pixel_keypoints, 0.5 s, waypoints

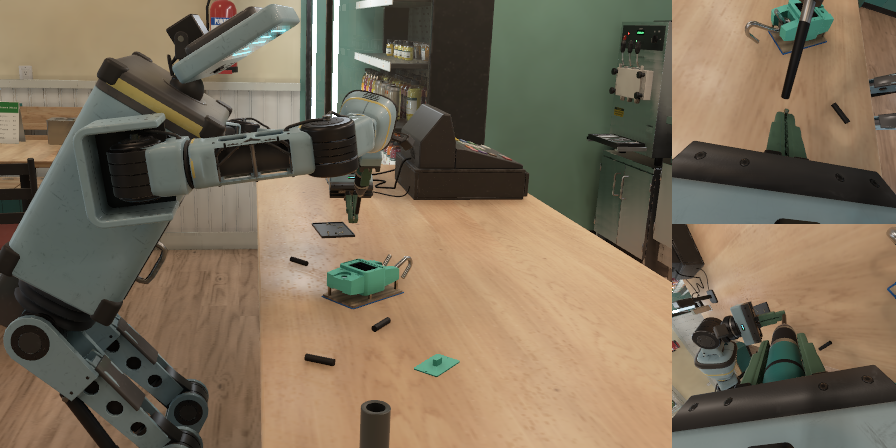R 66 -119 1781, -7 58 81, 6 82 -57, 37. L 44 -17 1939, 5 86 -51, -100 0 -10, 2. Base. Camera 578, 2 -97 -26

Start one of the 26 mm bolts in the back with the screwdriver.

R529380506524425500524435512 L513431500513489500518489500 B500500500
